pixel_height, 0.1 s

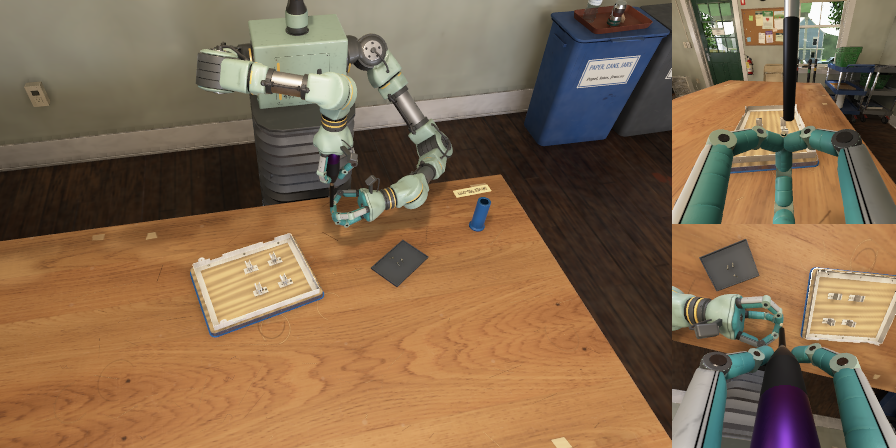R 3 868 984, -3 100 -2, -100 -2 1, 24, tips 0 -22 144, 17 8 144, -17 8 144. L 4 1010 978, -94 6 -33, -32 -50 80, 0, tips 0 8 131, 7 -4 131, -7 -4 130. Base. Camera 1165, 1 73 68, 100 -2 0

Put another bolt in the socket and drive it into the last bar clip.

R331174295500509500485t502525485i469479472m522487485 L330214155t500499500i497502498m502501499 B500500500
